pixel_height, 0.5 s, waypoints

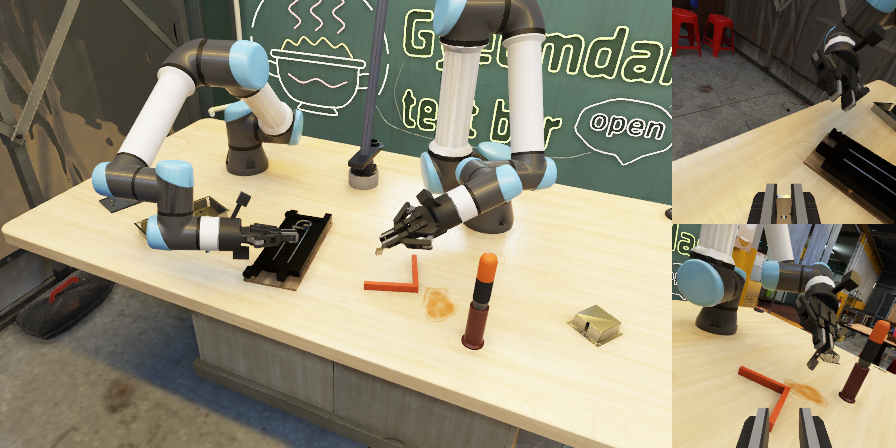R -113 649 961, 98 12 13, 17 -32 -93, 20. L 122 638 934, -90 41 -17, -31 -29 91, 9. Camera 811, 0 54 84, 100 0 0

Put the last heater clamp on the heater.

R288235163508500495500 L344222188448516506492
